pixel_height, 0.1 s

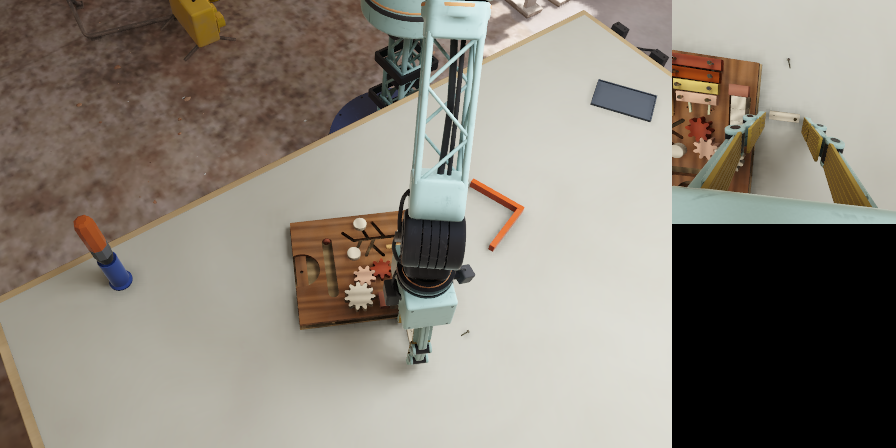R 129 1061 446, 0 100 -1, 13 -1 -99, 74. Base. Camera 1103, -1 83 55, 100 1 0

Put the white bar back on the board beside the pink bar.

R410335036500500500494 B500500500
